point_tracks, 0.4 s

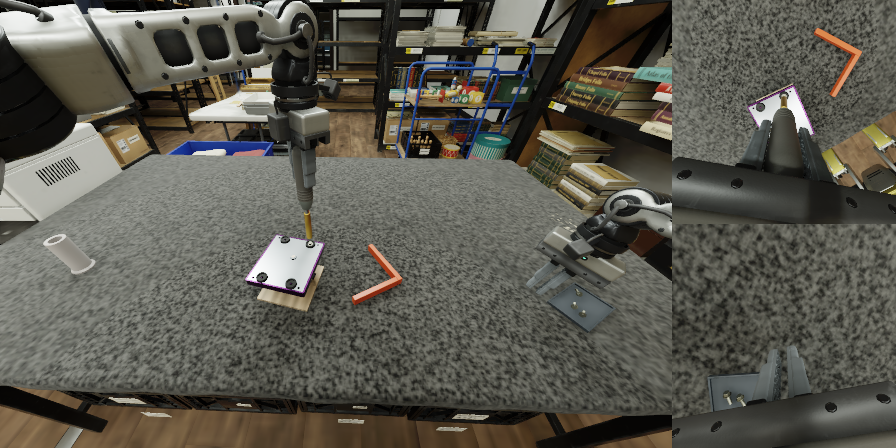R 436 133 493, -24 76 61, -61 -61 51, 9. L -61 -90 430, 0 77 64, 61 51 -61, 32. Base. Camera 468, 0 -77 -64
0: (587.9, 245.9, 0.420)
1: (544.2, 289.6, 0.486)
2: (529.8, 279.5, 0.500)
10: (295.8, 105.1, 0.353)
11: (310.1, 180.7, 0.414)
12: (295.8, 170.3, 0.445)
base: (0.000, 0.000, 0.000)

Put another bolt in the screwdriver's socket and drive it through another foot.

0: (623.4, 251.2, 0.420)
1: (585.4, 294.0, 0.488)
2: (568.1, 285.5, 0.503)
10: (295.7, 104.5, 0.352)
11: (305.4, 176.9, 0.423)
12: (299.8, 172.9, 0.435)
